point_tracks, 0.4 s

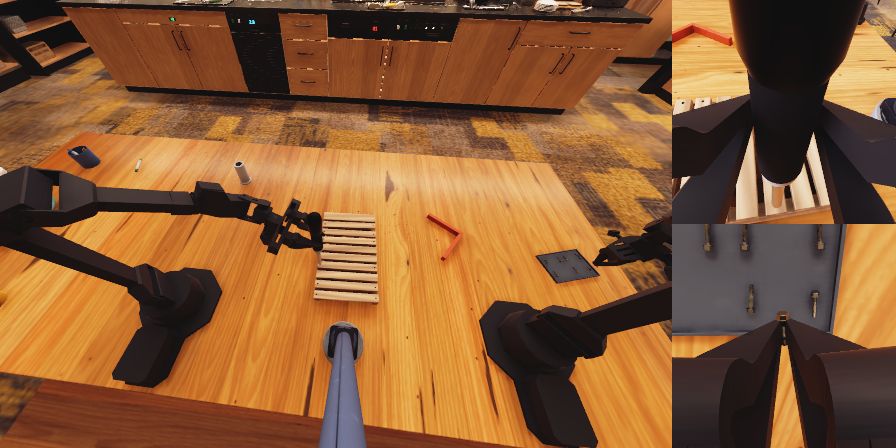R 775 118 659, 0 59 81, 98 -17 13, 2. L -45 39 567, 90 41 15, -25 78 -57, 29. Camera 659, 0 -59 -81
0: (643.7, 241.8, 0.562)
1: (595.1, 263.7, 0.658)
2: (601.3, 262.2, 0.661)
10: (272.7, 219.0, 0.549)
11: (314.4, 246.5, 0.553)
12: (320.2, 230.6, 0.581)

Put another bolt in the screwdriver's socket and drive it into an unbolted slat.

0: (643.6, 241.7, 0.562)
1: (595.3, 263.6, 0.658)
2: (601.0, 262.2, 0.661)
10: (273.0, 219.2, 0.550)
11: (315.0, 245.8, 0.556)
12: (320.2, 231.6, 0.581)
